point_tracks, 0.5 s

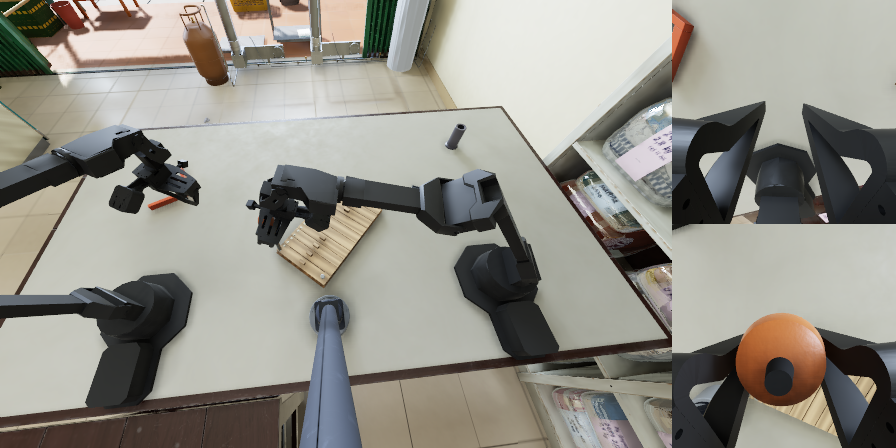R -160 14 577, -34 43 84, 14 -86 50, 38. L -385 -60 615, 0 49 87, 92 35 -19, 34. Head -6 60. Camera 652, 0 -50 -87
0: (276.3, 204.5, 0.477)
1: (266.8, 239.1, 0.563)
2: (273.2, 218.7, 0.592)
10: (158.2, 168.3, 0.510)
11: (196.3, 203.5, 0.610)
12: (180.0, 196.8, 0.620)
head: (-0.099, 1.047)

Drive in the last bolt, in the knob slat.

0: (275.6, 205.1, 0.480)
1: (267.1, 238.8, 0.567)
2: (272.9, 220.2, 0.594)
10: (158.3, 168.4, 0.511)
11: (196.3, 203.5, 0.610)
12: (180.1, 196.8, 0.620)
